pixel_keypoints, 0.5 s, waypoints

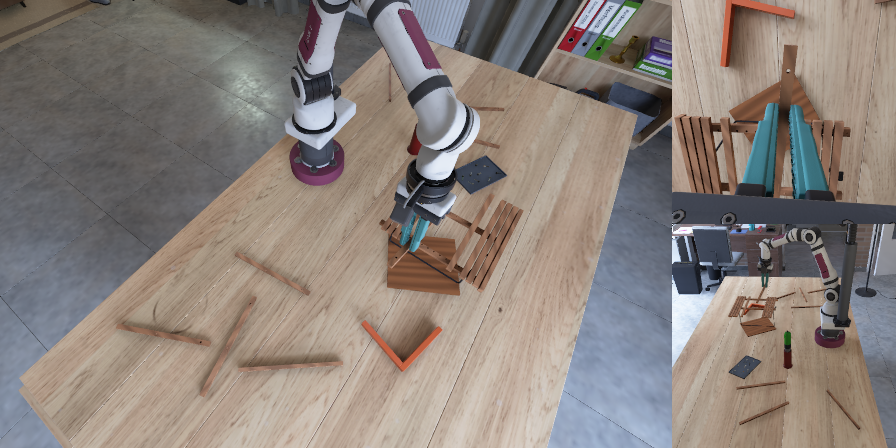R 138 33 549, 1 63 78, -73 -53 43, 10. Camera 725, 0 -50 -87

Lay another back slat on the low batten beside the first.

R606429625591491622580483610
